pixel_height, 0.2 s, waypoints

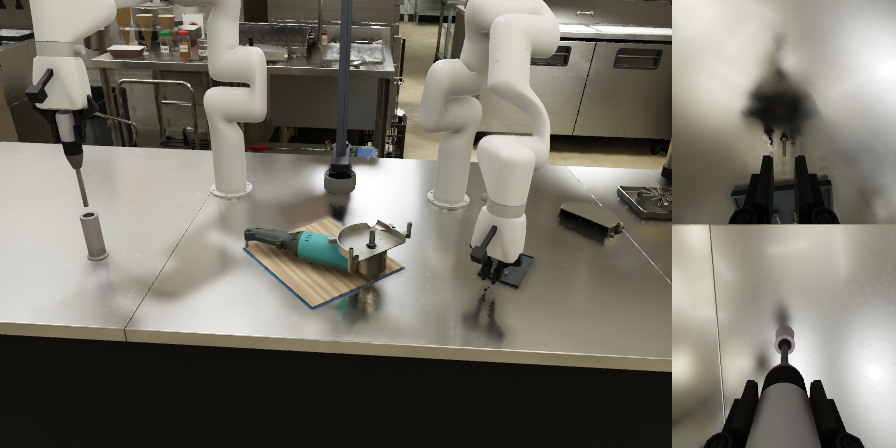R -555 363 1041, 0 98 -19, -100 1 5, 37. L 362 627 943, 0 100 0, -75 0 66, 15. Camera 674, 1 48 88, 100 -3 0

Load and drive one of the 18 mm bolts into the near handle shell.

R068130313500500500463 L491270046500500500496
